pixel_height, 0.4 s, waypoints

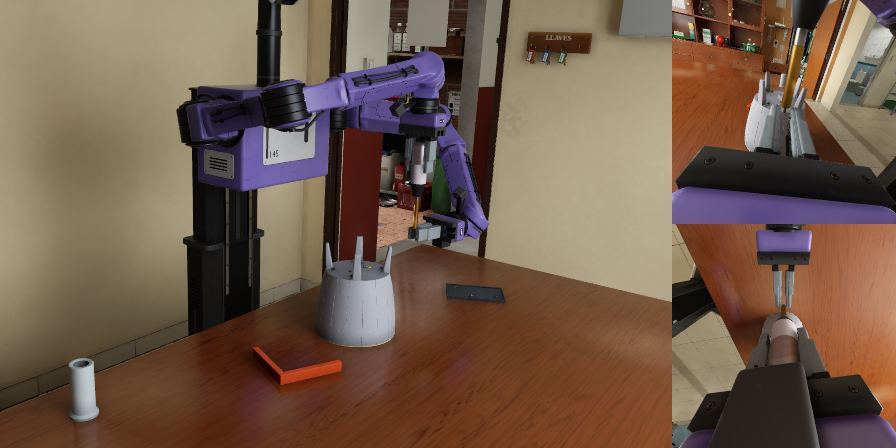R 201 262 1531, 0 100 0, 80 0 -60, 35. L 207 424 1537, -74 0 -67, -67 0 74, 13. Base. Camera 619, 1 26 97, 100 -4 0

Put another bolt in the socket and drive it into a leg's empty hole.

R414155380500500500490 L414236187502500498500
